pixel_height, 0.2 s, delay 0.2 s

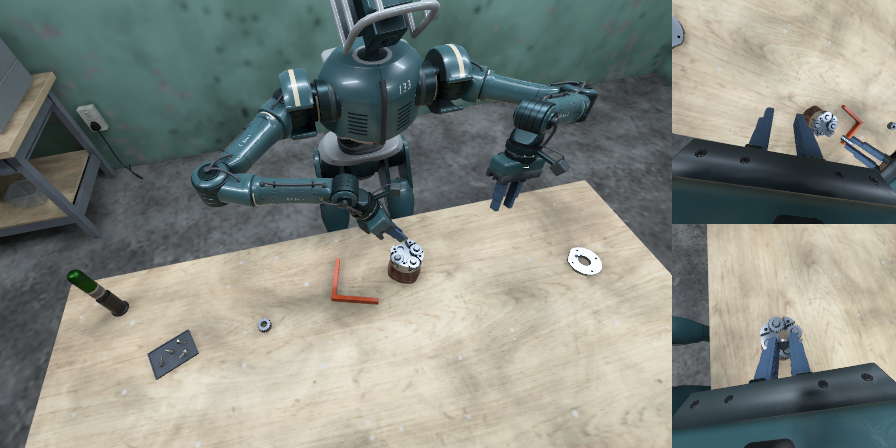R 122 727 505, 64 77 -5, 22 -24 -94, 15. L 357 637 520, -7 96 -28, -93 -17 -32, 29. Base. Camera 907, -4 80 60, 100 5 0

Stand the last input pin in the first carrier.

R401231166499493546485 L535197267498558485500 B500500500
